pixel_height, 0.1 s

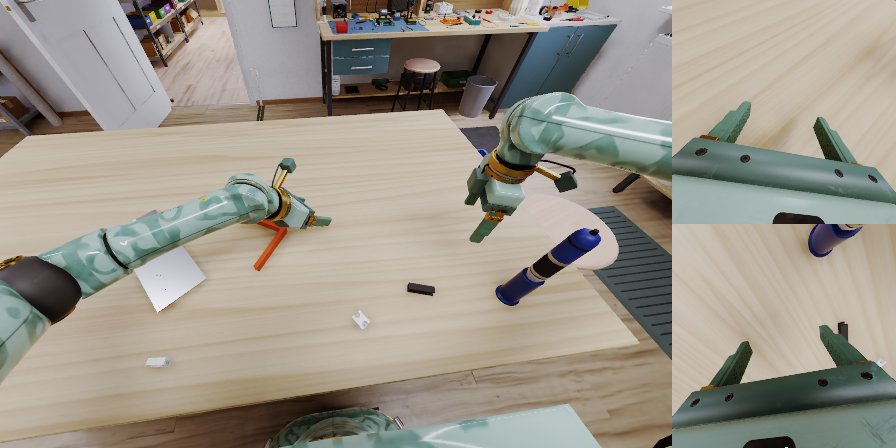R 292 389 332, 0 100 0, -23 0 -97, 95. L -59 454 410, 49 71 50, 72 0 -70, 89. Base. Camera 519, 0 78 63, 100 0 0

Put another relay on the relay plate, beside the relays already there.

R472216131500500500500 L311210065500500500500 B500489500
